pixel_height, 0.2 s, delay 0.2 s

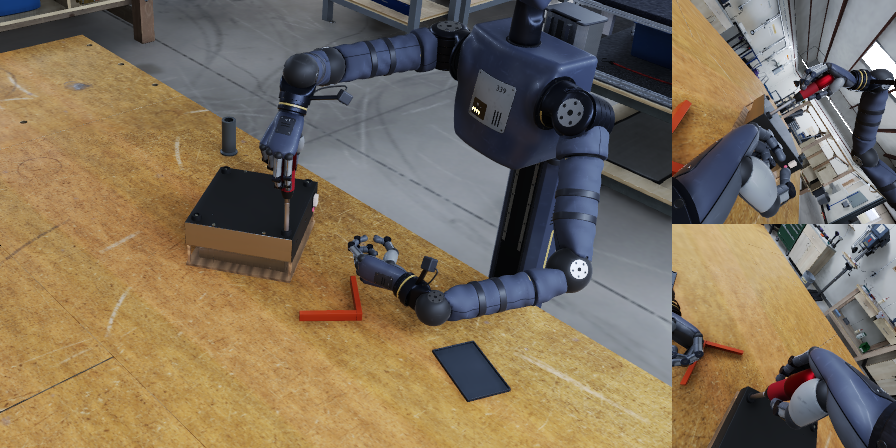R -42 899 1528, 0 100 9, -30 9 -95, 22, tips 16 29 124, 24 66 125, 7 66 125, -10 43 56, -22 42 51. L 138 1020 1511, -12 -17 98, 99 0 12, 3, tips 18 -34 106, 18 -60 108, 6 -43 74, -10 -40 66, -21 -39 60. Base. Camera 1152, 4 55 84, 100 -6 0

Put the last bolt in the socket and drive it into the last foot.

R287178253500500500485t503522492i498489497m499491497r500500500l501499501 L369235132i500500500m500500499r500500500l500500499 B500500500
